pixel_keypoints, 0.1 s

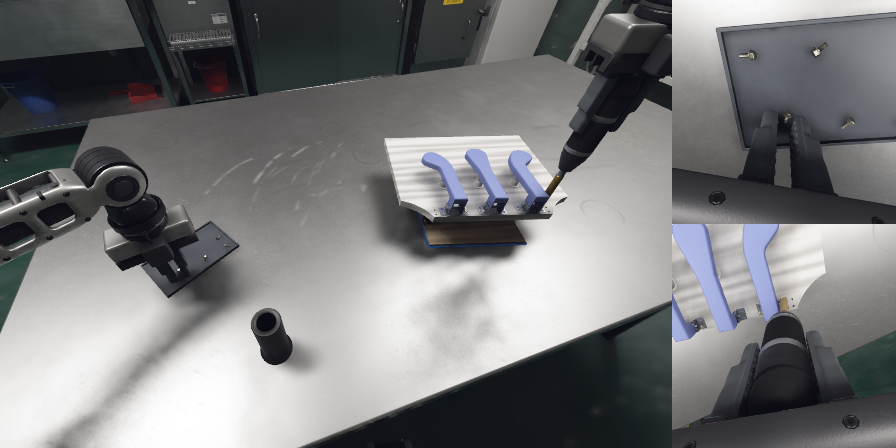R 361 -143 417, 0 67 74, 100 -3 2, 37. L -276 84 525, 1 68 73, 85 -38 35, 12. Base. Head -4 48. Camera 1222, 0 -67 -74

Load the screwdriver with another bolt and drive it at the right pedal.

R828191495742345497775344497 L310502496352565496333577496 B500500500 E499500
